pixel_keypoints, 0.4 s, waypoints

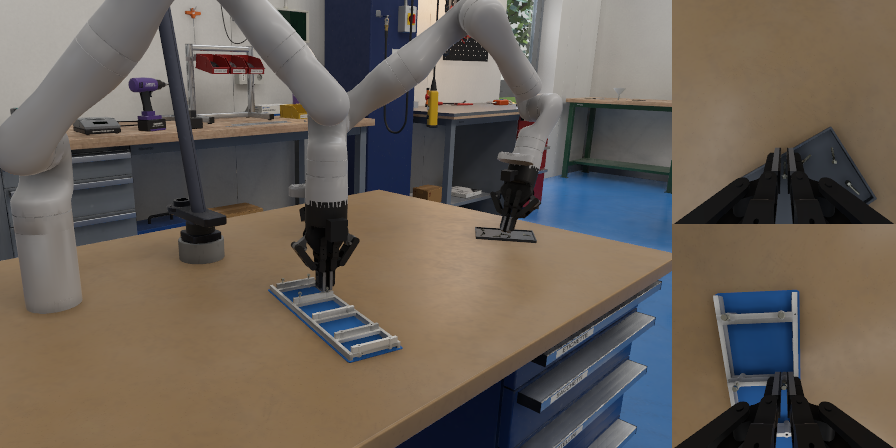R -19 95 1019, -2 96 27, 90 -10 43, 6. L 433 -4 1405, -29 95 -9, -76 -18 63, 6. Camera 408, 1 -96 -26

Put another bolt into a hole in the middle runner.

R490484500484578507496578495 L683428500664494501676498498
